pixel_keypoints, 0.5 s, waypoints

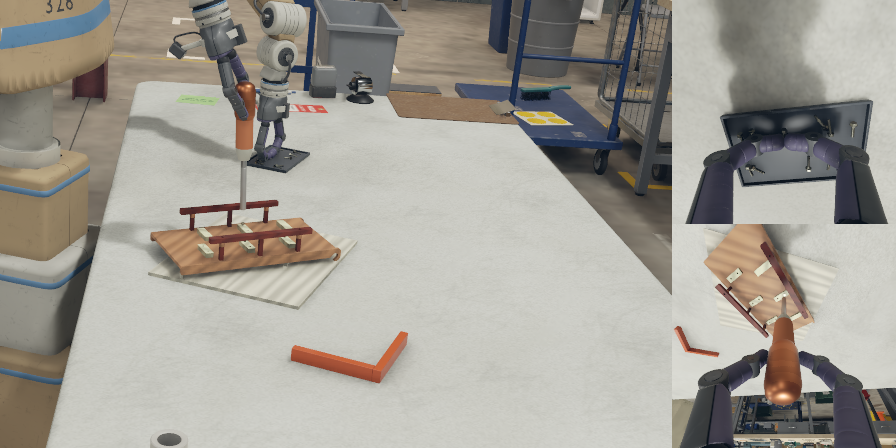R -151 -193 1830, 31 90 29, 12 -34 93, 29, tips 0 -24 145, 0 22 145. L -145 -136 2370, -10 93 35, 38 -29 88, 0, tips 0 8 128, 0 -6 128. Base. Camera 739, 9 -93 -36

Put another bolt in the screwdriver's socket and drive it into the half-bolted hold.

R385217499408323503412316496t500524490i500468485 L436324500435402502429406499t500494497i500510495 B500500500
